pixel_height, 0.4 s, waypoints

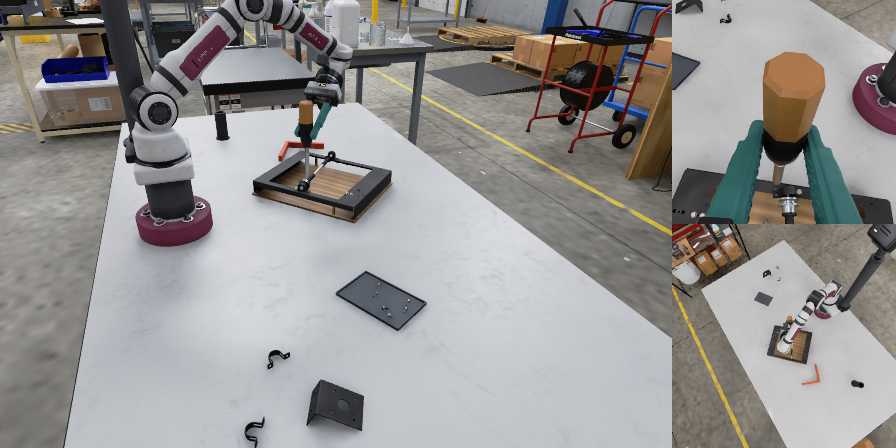R -66 369 1029, -32 58 -75, -92 0 40, 30. Camera 575, 1 52 86, 100 -1 0

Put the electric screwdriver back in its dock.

R305135198500500500470
